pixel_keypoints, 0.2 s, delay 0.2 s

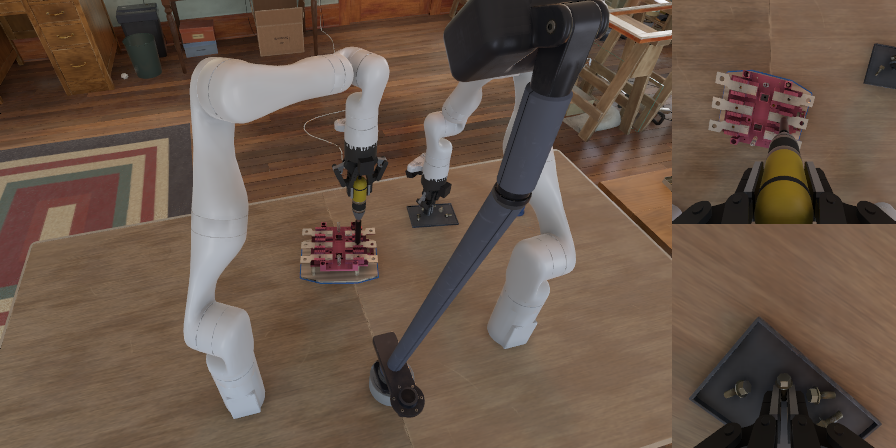R 294 -52 1396, 2 70 71, 69 -52 50, 5. L 58 -90 1092, 1 70 71, 97 -18 16, 36. Camera 989, -1 -70 -71

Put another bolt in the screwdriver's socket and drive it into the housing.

R596431500590476502592472498 L523391508526449505518450510
